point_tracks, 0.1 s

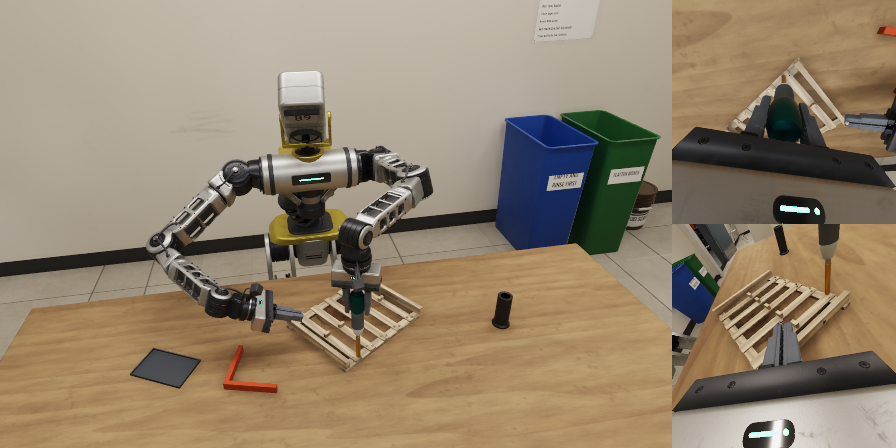R -100 242 1281, 94 21 28, 12 56 -82, 2. L 51 202 1165, 4 87 50, -97 -8 21, 37. Base. Camera 931, -4 -87 -50
0: (252.3, 307.6, 1.247)
1: (296.8, 311.8, 1.290)
2: (297.3, 317.7, 1.272)
10: (355.6, 266.0, 1.105)
11: (344.9, 305.7, 1.171)
12: (368.1, 308.4, 1.159)
base: (0.000, 0.000, 0.000)

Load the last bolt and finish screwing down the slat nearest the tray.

0: (271.7, 308.7, 1.261)
1: (316.5, 308.6, 1.296)
2: (317.4, 313.6, 1.279)
10: (355.7, 267.9, 1.107)
11: (346.9, 307.6, 1.172)
12: (366.2, 309.9, 1.162)
